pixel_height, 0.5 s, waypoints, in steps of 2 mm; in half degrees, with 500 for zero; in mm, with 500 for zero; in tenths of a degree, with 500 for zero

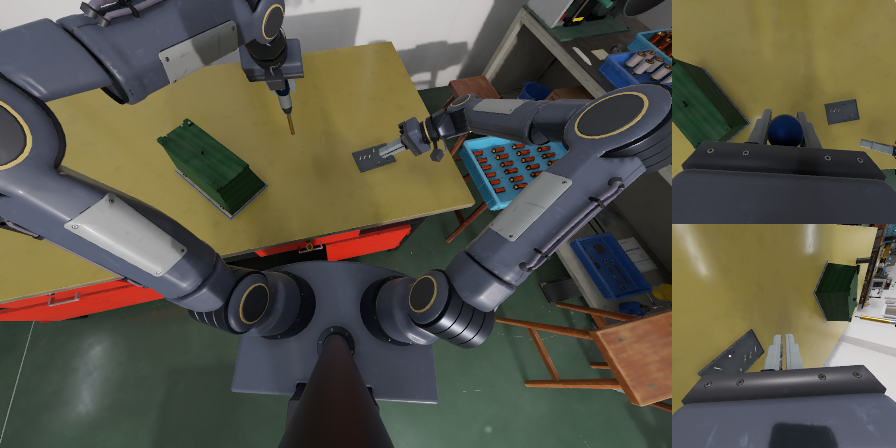R 148 551 473, -77 64 2, -64 -77 -8, 5. L -126 360 502, -5 88 47, 99 0 11, 35. Base. Camera 1470, 0 92 39, 100 0 0

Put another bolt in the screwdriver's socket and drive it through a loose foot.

R378150445564430469510 L236077552499490501465 B500500500
